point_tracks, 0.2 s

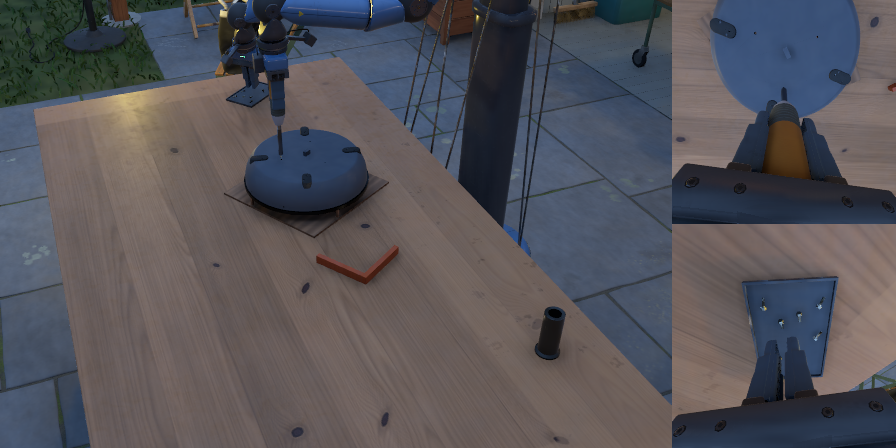R -252 -425 2366, 8 70 71, -92 -22 32, 10. L -136 -285 1810, 2 81 59, 24 57 -79, 34. Base. Camera 1855, -1 -81 -59
0: (244.9, 47.1, 2.281)
1: (255.6, 82.3, 2.362)
2: (246.8, 80.7, 2.371)
10: (272.2, 49.9, 1.739)
11: (278.0, 104.1, 1.789)
12: (273.8, 93.7, 1.831)
base: (0.000, 0.000, 0.000)

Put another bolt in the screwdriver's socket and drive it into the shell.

0: (245.0, 47.1, 2.281)
1: (255.7, 82.2, 2.362)
2: (246.9, 80.6, 2.371)
10: (272.7, 51.0, 1.741)
11: (277.8, 104.0, 1.795)
12: (274.5, 95.9, 1.829)
